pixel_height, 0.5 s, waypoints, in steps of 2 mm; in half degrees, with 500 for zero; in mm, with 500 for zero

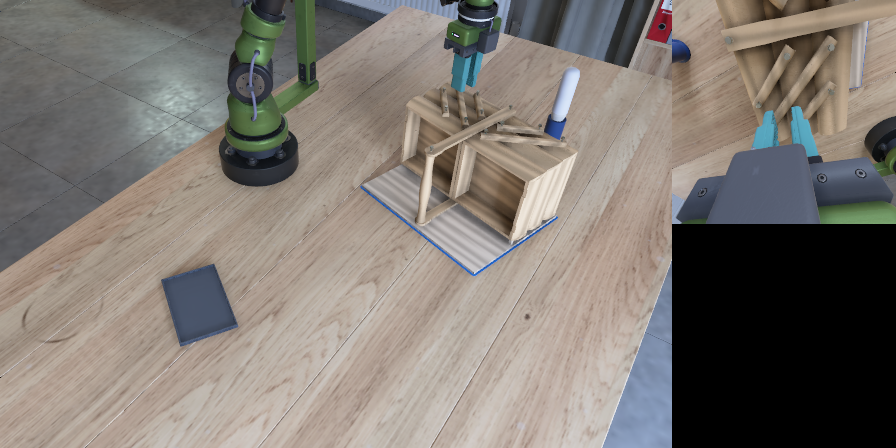R 251 562 987, -1 100 0, -78 0 -62, 20. Camera 1533, 0 69 72, 100 -1 0

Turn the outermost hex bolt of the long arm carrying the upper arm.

R461072483500462500500
